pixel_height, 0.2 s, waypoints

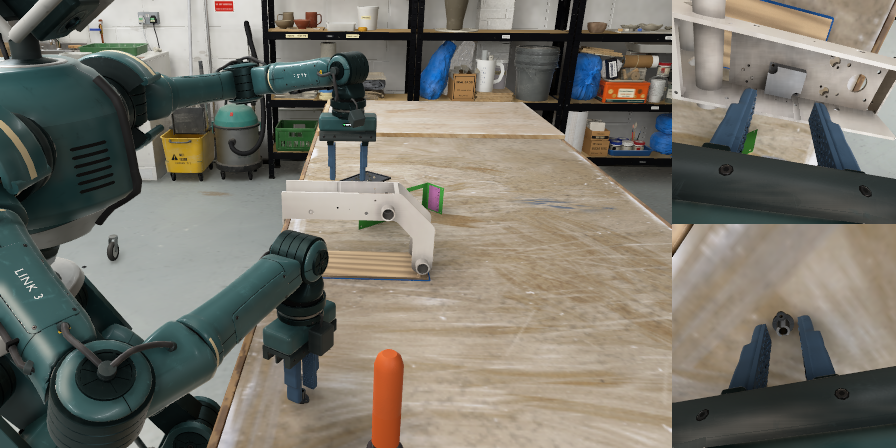R -48 536 666, 0 100 0, 55 0 84, 26. L 25 358 1110, 0 100 0, -100 0 6, 49. Base. Camera 560, 0 39 92, 100 0 0

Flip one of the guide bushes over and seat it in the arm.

R301386022500500500500 L347172203 B500500500
